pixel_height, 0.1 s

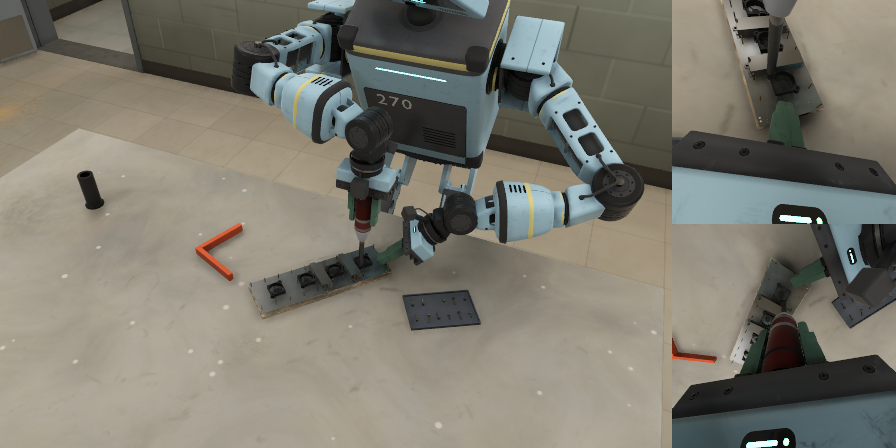R 55 752 931, -2 100 -1, 92 2 -40, 37. L 105 892 953, -75 66 5, 6 1 100, 0. Base. Camera 921, 0 64 77, 100 0 0

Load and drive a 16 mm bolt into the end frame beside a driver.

R362216168500500498490 L383258026500500498500
